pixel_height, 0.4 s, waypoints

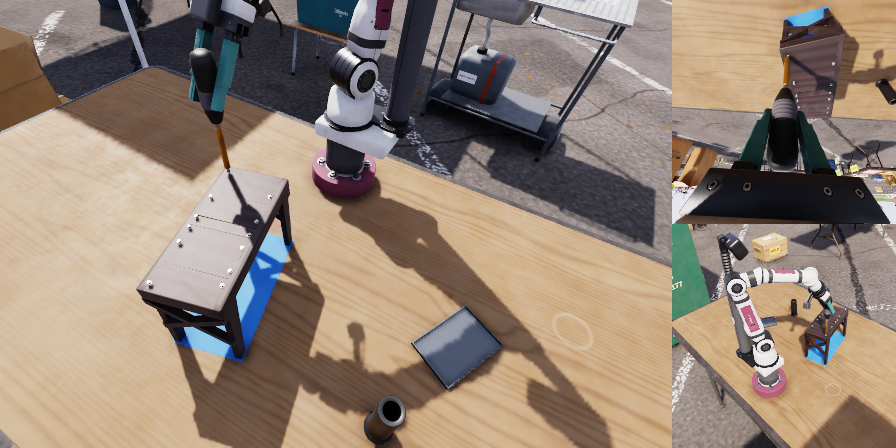R -178 277 480, -27 87 -42, 85 0 -53, 35. Camera 619, 5 76 65, 100 -7 0

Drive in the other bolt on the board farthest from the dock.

R208102334500500500466
